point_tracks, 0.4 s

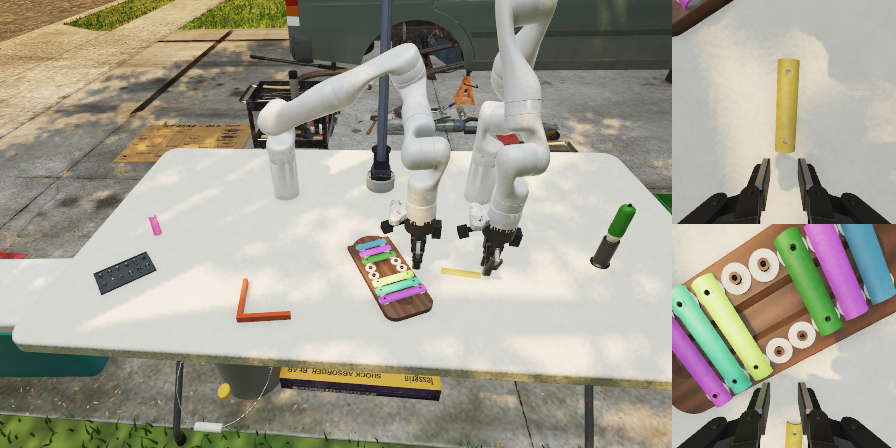R 215 89 1054, 7 78 62, 18 -62 77, 28. L 395 104 1037, 0 77 63, 18 -62 76, 28. Camera 790, -3 -78 -62
0: (418.7, 220.9, 0.980)
1: (415.7, 262.8, 1.036)
2: (416.1, 250.4, 1.073)
10: (498.1, 227.6, 0.961)
11: (485.2, 256.5, 1.055)
12: (487.1, 269.3, 1.019)

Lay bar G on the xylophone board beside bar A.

0: (434.1, 222.0, 0.986)
1: (430.4, 263.6, 1.041)
2: (430.3, 251.3, 1.078)
10: (498.2, 227.6, 0.961)
11: (485.2, 256.5, 1.055)
12: (487.2, 269.3, 1.019)
